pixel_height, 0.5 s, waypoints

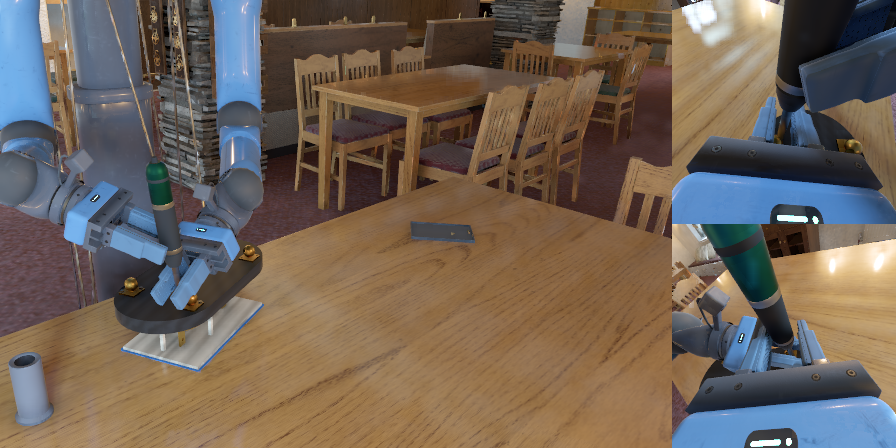R -231 361 783, 92 37 -10, -17 17 -97, 38. L -225 439 773, -35 44 -83, -91 5 41, 25. Base. Camera 573, 1 38 92, 100 -3 0

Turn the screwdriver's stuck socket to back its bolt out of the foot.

R164244211498489500499 L166295133502529502499 B500500500
